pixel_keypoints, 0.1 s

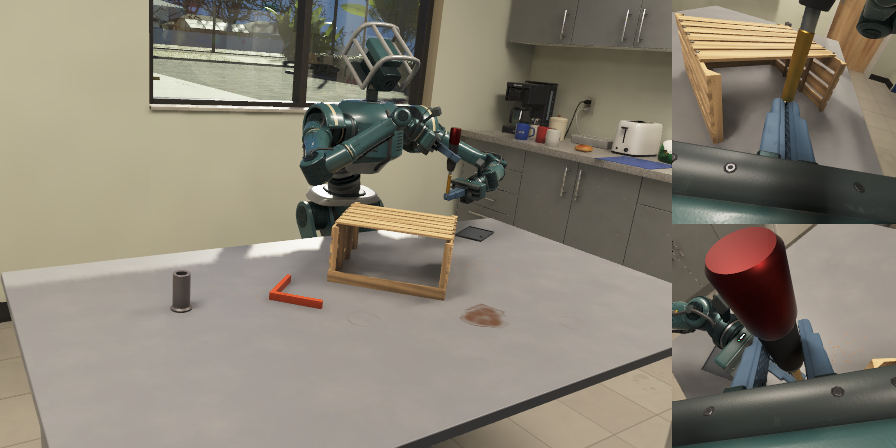R 368 -205 1849, 83 56 7, -10 27 -96, 29. L 356 -87 1891, -75 28 -59, -66 -26 71, 2. Base. Camera 589, 8 -96 -28

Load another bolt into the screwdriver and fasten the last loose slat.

R586367500616399493617400508 L634443501610456499613458502 B500500500
